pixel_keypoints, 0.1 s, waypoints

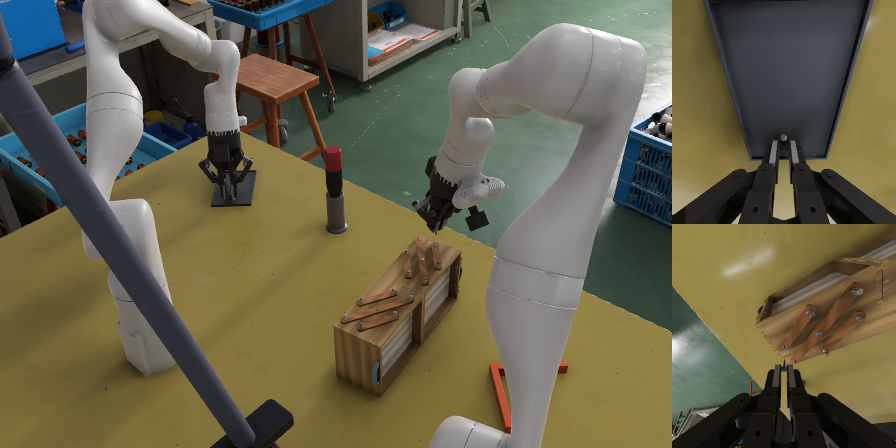R 183 -8 1263, -10 58 81, -89 31 -34, 6. L -253 -82 1664, 4 93 35, 100 -3 -4, 11. Camera 945, -4 -80 -60

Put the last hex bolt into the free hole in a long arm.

R617428501607488501593495499 L388374500397447501387447500
